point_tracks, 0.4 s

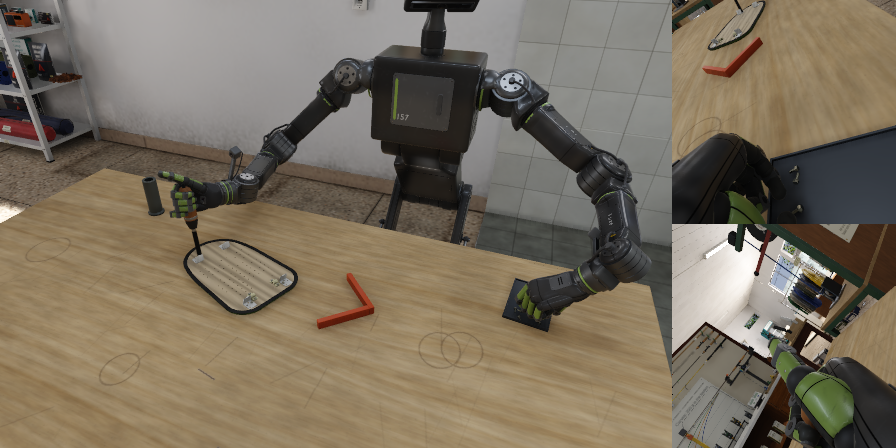R -366 -47 1055, -13 38 -92, -99 -12 9, 0, tips 66 95 79, 21 32 66, 6 29 59, -11 26 59, -29 44 73. L 438 195 1014, 3 75 66, 98 9 -15, 4, tips 18 -33 107, 18 -60 108, 6 -44 74, -10 -40 66, -21 -39 60. Base. Camera 728, 0 -84 -54
0: (195.0, 186.0, 1.165)
1: (177.9, 202.8, 1.055)
2: (169.5, 201.7, 1.056)
3: (0.066, 0.095, 0.079)
4: (0.021, 0.032, 0.066)
5: (0.006, 0.029, 0.059)
6: (-0.011, 0.026, 0.059)
7: (-0.029, 0.044, 0.073)
10: (551.2, 275.1, 0.935)
11: (541.7, 313.2, 1.012)
12: (530.4, 311.9, 1.015)
13: (0.018, -0.033, 0.107)
14: (0.018, -0.060, 0.108)
15: (0.006, -0.044, 0.074)
16: (-0.010, -0.040, 0.066)
17: (-0.021, -0.039, 0.060)
base: (0.000, 0.000, 0.000)

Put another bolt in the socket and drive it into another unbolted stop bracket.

0: (195.6, 188.6, 1.169)
1: (178.4, 205.0, 1.057)
2: (170.0, 204.0, 1.059)
3: (0.064, 0.095, 0.081)
4: (0.021, 0.033, 0.063)
5: (0.005, 0.032, 0.058)
6: (-0.012, 0.030, 0.055)
7: (-0.029, 0.044, 0.072)
10: (551.2, 275.2, 0.935)
11: (541.6, 313.3, 1.012)
12: (530.4, 312.0, 1.015)
13: (0.018, -0.034, 0.106)
16: (-0.010, -0.040, 0.065)
17: (-0.021, -0.039, 0.059)
